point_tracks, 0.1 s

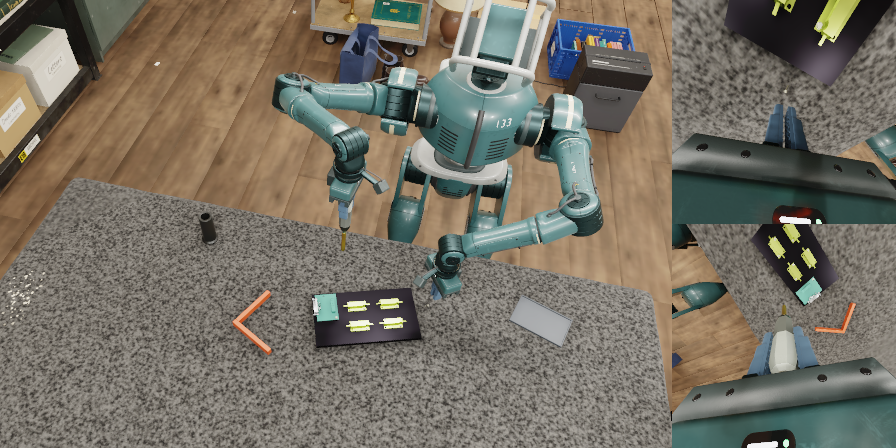R 24 -37 1315, -3 61 79, -38 72 -58, 27. L 272 189 1518, -4 61 79, -35 -75 57, 5. Base. Camera 1359, 3 -62 -79
0: (347.7, 172.5, 1.220)
1: (349.0, 200.4, 1.329)
2: (341.6, 214.6, 1.301)
10: (443.7, 268.4, 1.423)
11: (433.1, 288.9, 1.525)
12: (437.3, 296.5, 1.511)
base: (0.000, 0.000, 0.000)

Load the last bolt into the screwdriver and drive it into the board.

0: (347.8, 172.2, 1.220)
1: (347.0, 204.1, 1.320)
2: (343.8, 210.2, 1.309)
10: (442.2, 268.9, 1.421)
11: (433.7, 288.7, 1.524)
12: (434.2, 297.5, 1.507)
